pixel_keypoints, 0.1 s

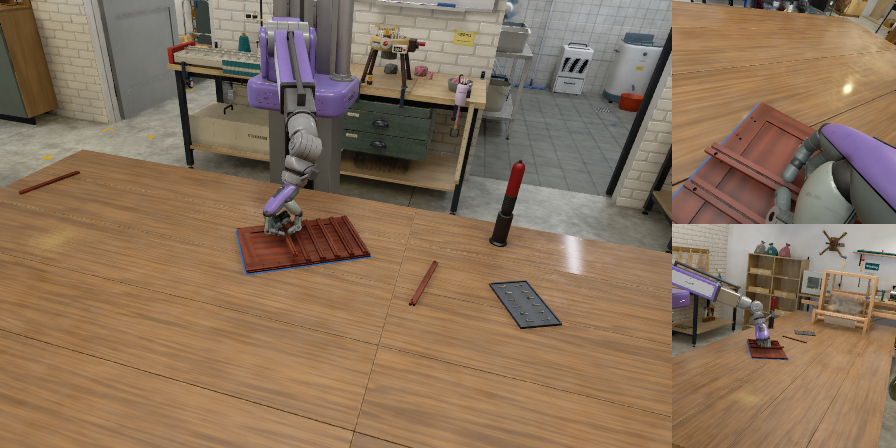R -124 35 1162, 26 92 30, -93 32 -20, 0, tips 18 37 104, 19 58 104, 7 33 76, -8 29 69, -17 31 61. Base. Camera 663, 5 -85 -52

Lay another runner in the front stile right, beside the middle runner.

R437454502455517502445523501t500503498i501497498m500500500r500500498l501500501 B500500500
